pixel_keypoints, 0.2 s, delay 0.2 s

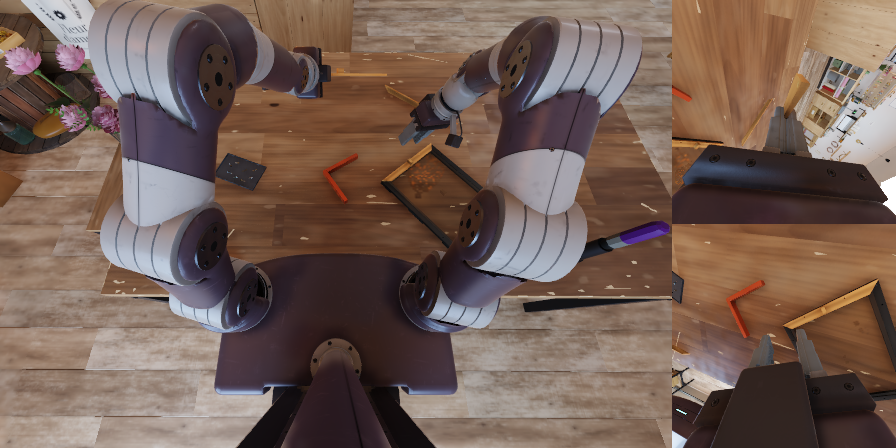R 199 -230 704, -33 24 91, 90 -23 38, 36. L -38 -373 659, 22 -47 85, -1 -88 -48, 4. Base. Head 0 68. Camera 749, 0 -37 -93

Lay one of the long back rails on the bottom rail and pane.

R614312387563349392580354404 L475301467496278448495289448 B500500500
